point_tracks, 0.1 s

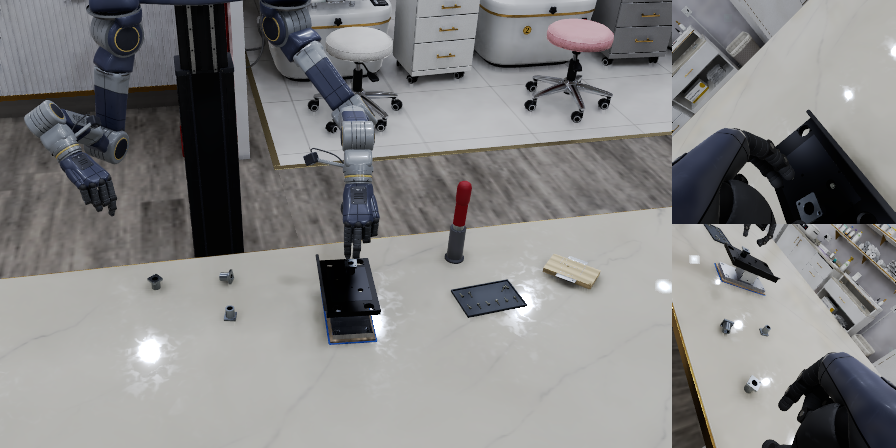R -532 -36 1768, 12 87 47, 78 21 -59, 18, tips 15 24 125, 15 70 125, 6 44 74, -10 40 66, -21 39 59. L 33 47 1674, -2 82 57, -5 -57 82, 39, tips 15 -20 125, 23 -74 126, 7 -74 125, -9 -40 66, -21 -39 59. Base. Camera 1149, 2 -82 -57
0: (90.0, 159.6, 1.711)
1: (99.0, 205.6, 1.779)
2: (108.8, 208.9, 1.757)
3: (0.015, 0.024, 0.125)
4: (0.015, 0.070, 0.125)
5: (0.006, 0.044, 0.074)
6: (-0.010, 0.040, 0.066)
7: (-0.021, 0.039, 0.059)
10: (351.9, 198.2, 1.606)
11: (349.1, 236.5, 1.698)
12: (350.9, 252.5, 1.650)
13: (0.015, -0.020, 0.125)
14: (0.023, -0.074, 0.126)
15: (0.007, -0.074, 0.125)
16: (-0.009, -0.040, 0.066)
17: (-0.021, -0.039, 0.059)
base: (0.000, 0.000, 0.000)

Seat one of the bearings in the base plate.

0: (89.9, 159.6, 1.711)
1: (98.9, 205.6, 1.779)
2: (108.7, 208.9, 1.757)
4: (0.016, 0.070, 0.125)
5: (0.006, 0.044, 0.075)
10: (352.0, 198.8, 1.607)
11: (349.2, 237.1, 1.699)
12: (351.0, 253.0, 1.651)
15: (0.006, -0.074, 0.125)
